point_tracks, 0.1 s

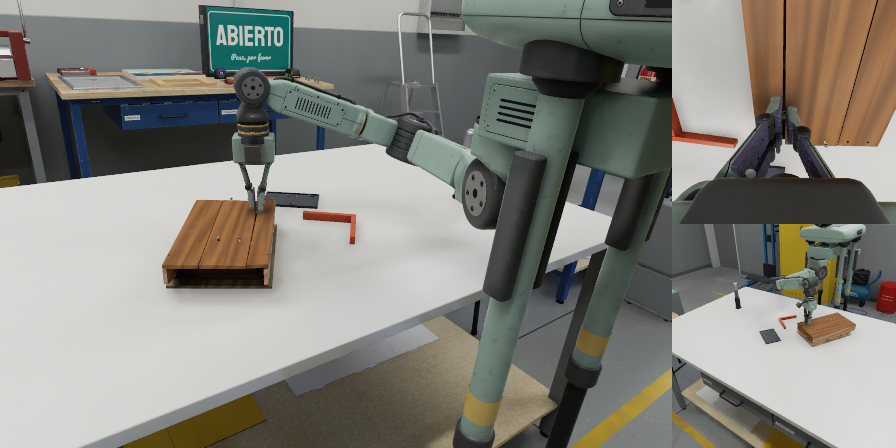R -174 -49 1025, -2 92 39, -100 1 -9, 5. Base. Camera 460, 5 -91 -40
0: (253.1, 146.8, 0.978)
1: (261.3, 200.5, 1.026)
2: (250.0, 200.6, 1.024)
base: (0.000, 0.000, 0.000)

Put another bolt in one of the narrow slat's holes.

0: (253.1, 143.0, 0.975)
1: (260.6, 197.1, 1.023)
2: (250.6, 197.2, 1.021)
